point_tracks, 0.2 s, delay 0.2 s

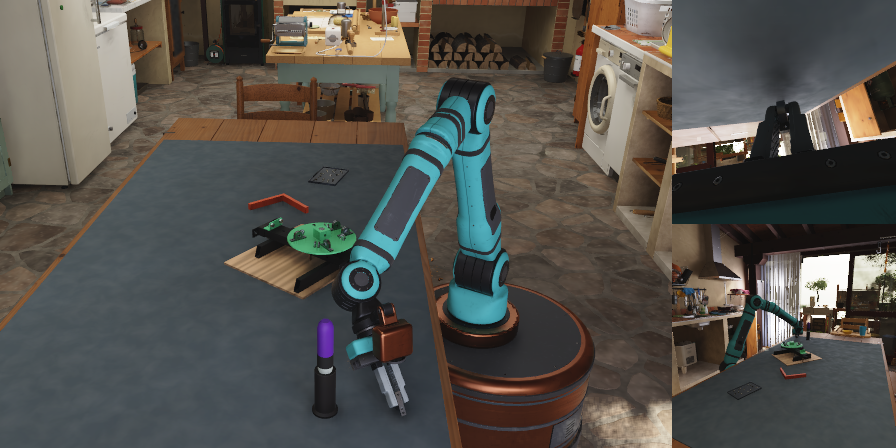R 112 320 1242, 33 89 -31, 89 -19 41, 12. Base. Camera 846, 1 -90 -43
0: (373.5, 335.6, 1.279)
1: (388.5, 400.0, 1.235)
2: (403.6, 394.8, 1.249)
base: (0.000, 0.000, 0.000)

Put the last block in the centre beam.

0: (388.5, 328.8, 1.219)
1: (390.2, 394.4, 1.228)
2: (404.2, 389.7, 1.240)
